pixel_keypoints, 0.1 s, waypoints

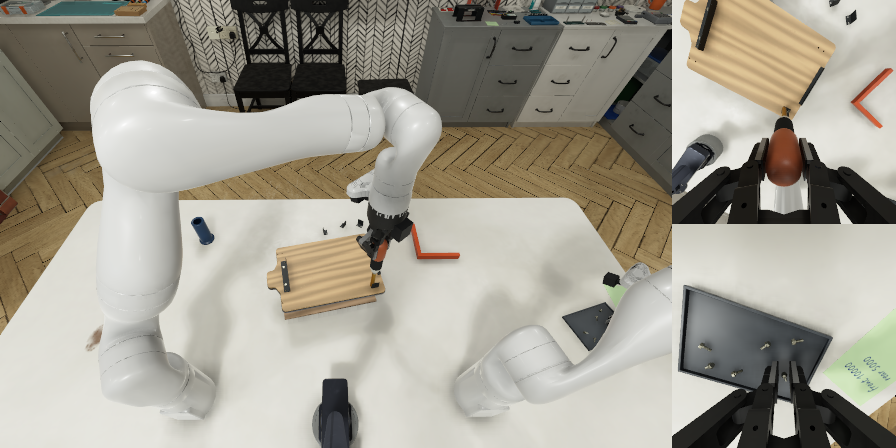R 752 256 815, -1 64 77, 81 -45 38, 12. L 96 49 676, -1 63 78, 76 -50 42, 34. Camera 1581, 0 -63 -77

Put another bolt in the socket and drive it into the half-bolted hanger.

R814611500775646500781636500 L550477499545528489540535510
